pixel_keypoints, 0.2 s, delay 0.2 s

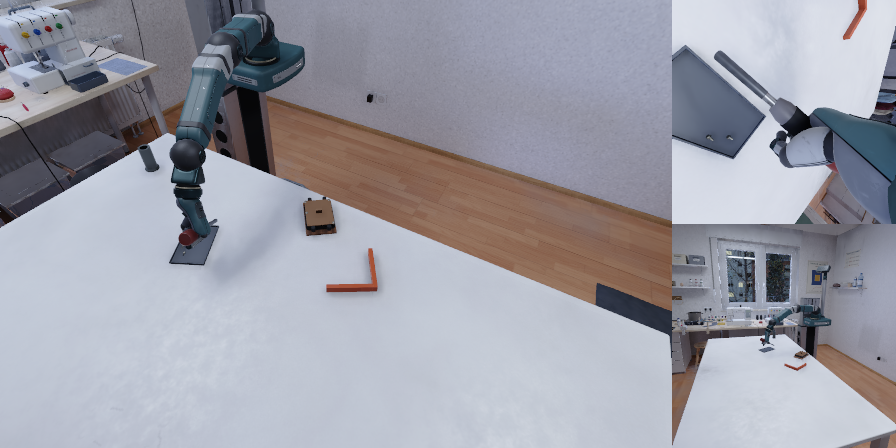R -401 59 913, -66 72 22, 74 67 3, 0, tips 35 65 102, 21 40 64, 5 40 63. Base. Camera 780, 2 -70 -71

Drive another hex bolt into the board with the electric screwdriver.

R369481498340528496345536496t500501500i502509494m501505496 B500500500
